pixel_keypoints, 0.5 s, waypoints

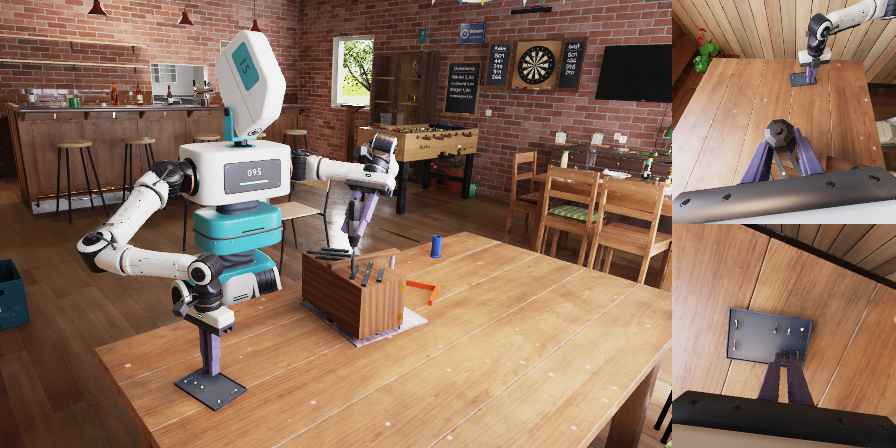R -302 348 1120, -4 95 30, -81 -20 56, 12. L 44 16 1234, -35 91 -22, -83 -19 53, 34. Base. Camera 1457, 4 -95 -30

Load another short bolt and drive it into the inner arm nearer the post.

R373651503380720503371713503 L530449501509506499522511503 B500500500
